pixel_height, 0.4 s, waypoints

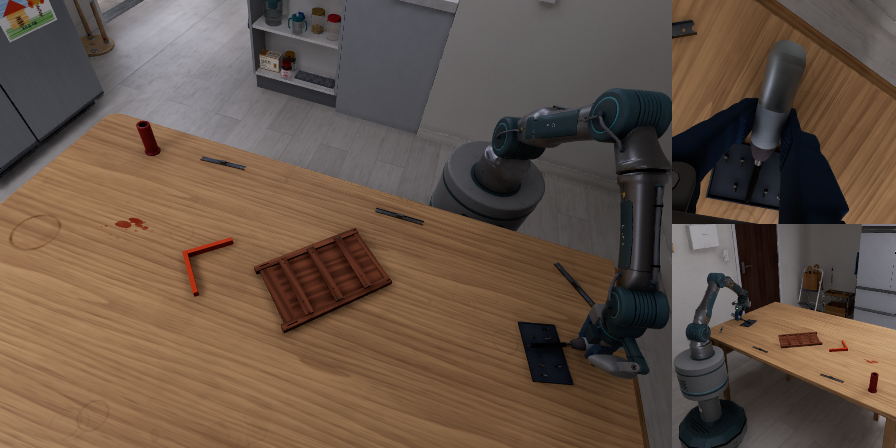R 694 850 313, 28 96 -1, -6 1 -100, 29. Base. Camera 887, 7 79 61, 100 -9 0

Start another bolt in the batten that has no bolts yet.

R600348065500501498471 B500500500
